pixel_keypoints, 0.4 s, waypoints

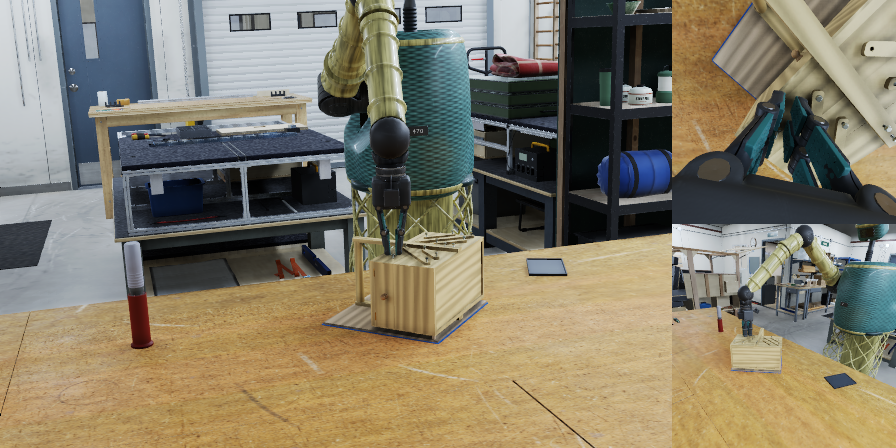R 123 44 1763, 4 97 24, 100 -3 -6, 11. Base. Camera 626, -5 -97 -22

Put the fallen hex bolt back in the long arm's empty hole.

R554451501 B500500500
